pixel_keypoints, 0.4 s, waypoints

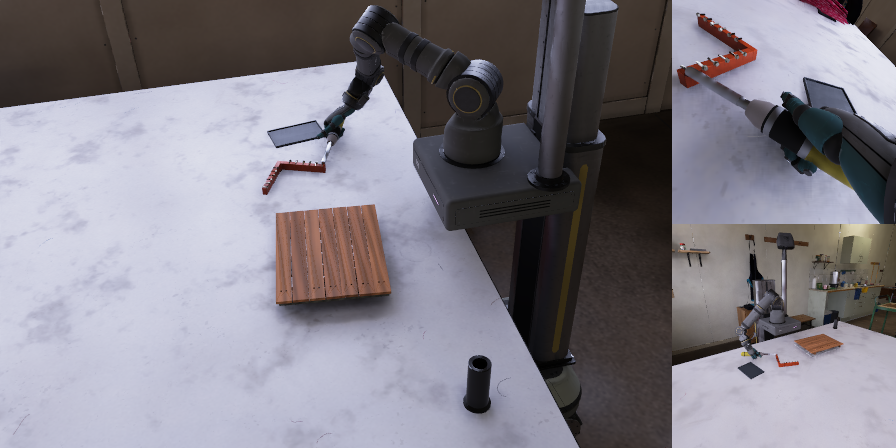R 6 -217 2054, 11 96 26, -97 6 22, 0, tips 54 81 66, 18 30 71, 4 24 58. Base. Camera 1802, -6 -80 -59

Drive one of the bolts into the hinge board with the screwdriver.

R489320505510377496504381498t501499501i500499492m500503492
